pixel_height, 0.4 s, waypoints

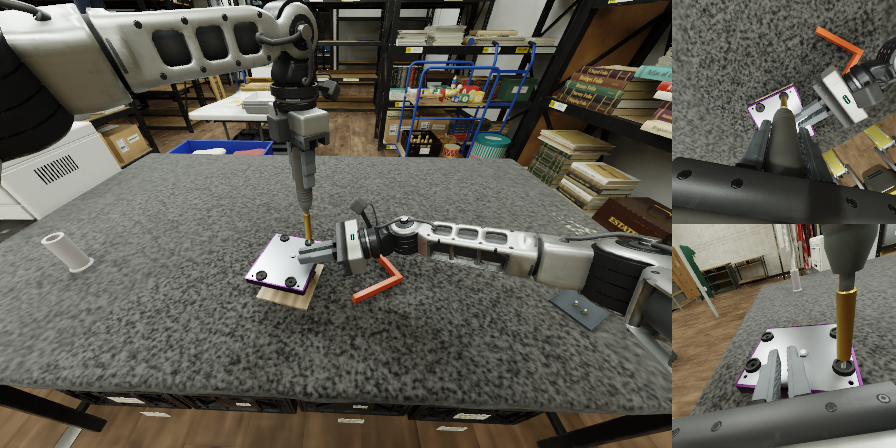R -65 354 325, -97 24 -3, -3 1 100, 9. L -62 205 388, 0 100 0, 61 0 -79, 32. Base. Camera 462, 0 64 77, 100 0 0

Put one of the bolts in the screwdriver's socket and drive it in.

R304255109500500500501 L303176256500500500469 B500500500
